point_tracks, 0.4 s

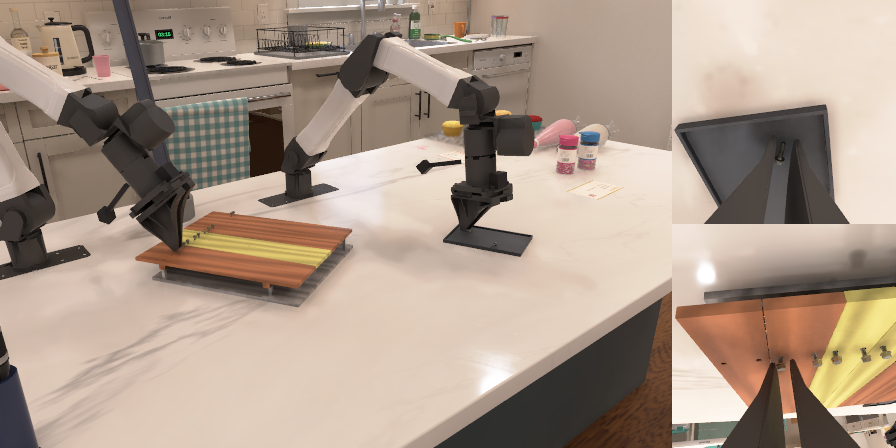R -283 34 1001, 61 77 16, 22 -36 91, 10. L 258 1 1143, 11 96 27, 79 -25 57, 12. Camera 1209, -3 -93 -37
0: (127.1, 188.8, 0.981)
1: (169.0, 245.9, 0.987)
2: (177.1, 239.3, 1.014)
10: (461.4, 164.2, 1.111)
11: (469.4, 221.4, 1.153)
12: (458.9, 225.3, 1.134)

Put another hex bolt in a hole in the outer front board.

0: (127.2, 188.7, 0.981)
1: (169.0, 245.9, 0.987)
2: (177.1, 239.3, 1.014)
10: (461.8, 164.9, 1.112)
11: (468.9, 222.4, 1.152)
12: (459.7, 225.7, 1.136)
